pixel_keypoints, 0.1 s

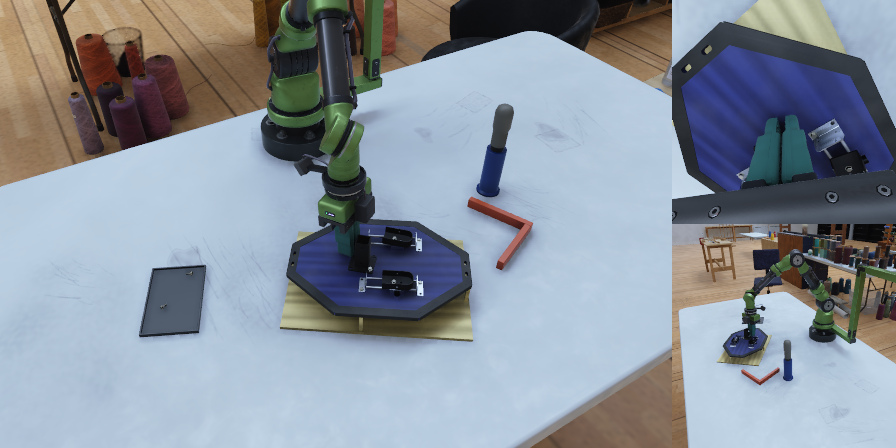R 21 37 988, 6 75 66, 50 -59 63, 6. Camera 768, -1 -73 -68

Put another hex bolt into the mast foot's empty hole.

R508451501509537503514526499
